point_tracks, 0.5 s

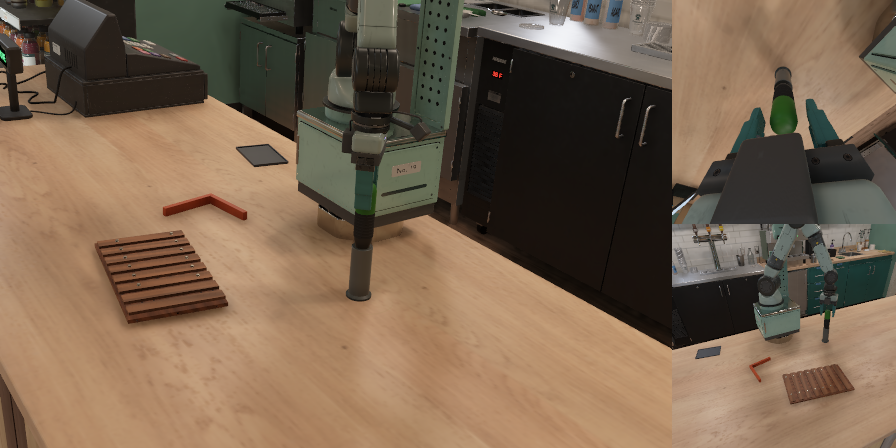R 53 -51 1415, -6 91 41, 18 -40 90, 60. Camera 736, 6 -91 -41
0: (369.8, 128.7, 1.365)
1: (361.5, 202.6, 1.379)
2: (368.0, 185.8, 1.451)

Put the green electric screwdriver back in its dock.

0: (372.5, 89.1, 1.336)
1: (364.0, 165.0, 1.350)
2: (370.5, 149.7, 1.422)
